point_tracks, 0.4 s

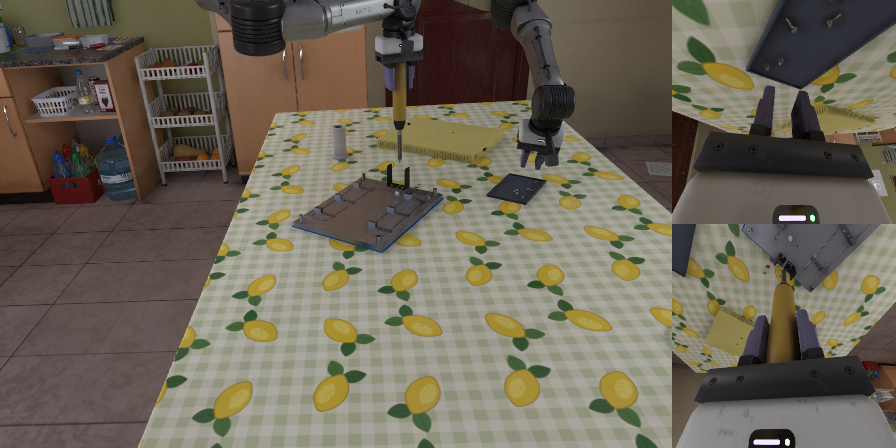R 144 -322 1234, 6 88 46, -97 17 -20, 31. L 477 -156 1324, 0 64 77, -98 -17 14, 24. Base. Camera 571, -6 -88 -47
0: (397.7, 26.4, 1.178)
1: (408.6, 80.4, 1.239)
2: (387.4, 83.1, 1.229)
10: (544.7, 120.7, 1.232)
11: (520.9, 157.8, 1.327)
12: (539.4, 160.6, 1.321)
base: (0.000, 0.000, 0.000)

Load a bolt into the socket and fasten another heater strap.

0: (391.3, 48.2, 1.214)
1: (395.7, 100.6, 1.272)
2: (387.7, 101.6, 1.268)
10: (544.9, 128.5, 1.250)
11: (525.5, 164.6, 1.348)
12: (543.9, 164.3, 1.342)
